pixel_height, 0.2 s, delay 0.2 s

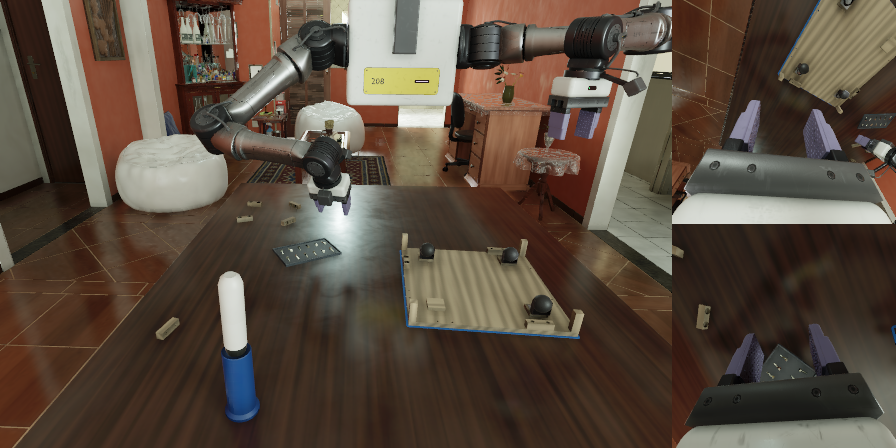R -2 369 999, 16 85 50, 95 0 -31, 58. L 476 146 835, -1 100 0, -97 0 -24, 55. Base. Camera 466, 0 39 92, 100 -1 0

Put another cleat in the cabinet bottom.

R313198098524446499499 L570131320 B500500500
